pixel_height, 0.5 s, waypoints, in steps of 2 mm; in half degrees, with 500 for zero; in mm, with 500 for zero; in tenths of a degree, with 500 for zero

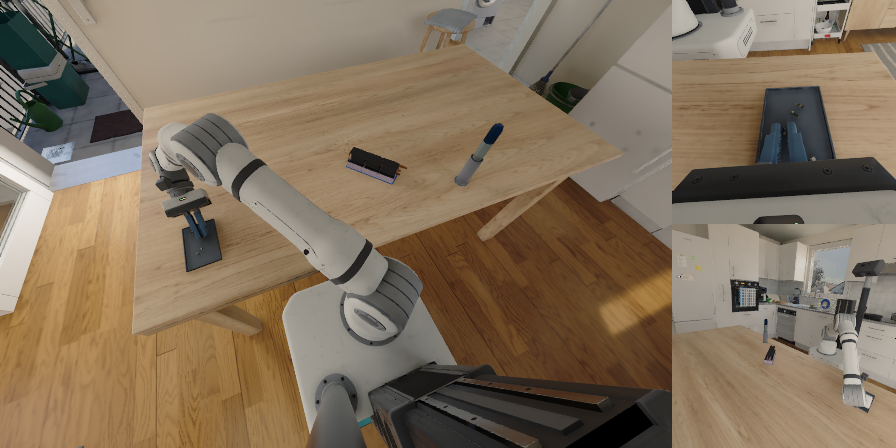R -395 599 324, 38 56 -73, -89 0 -45, 8. Base. Camera 1379, 0 86 51, 100 0 0

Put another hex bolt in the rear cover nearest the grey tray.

R201232390500500500497
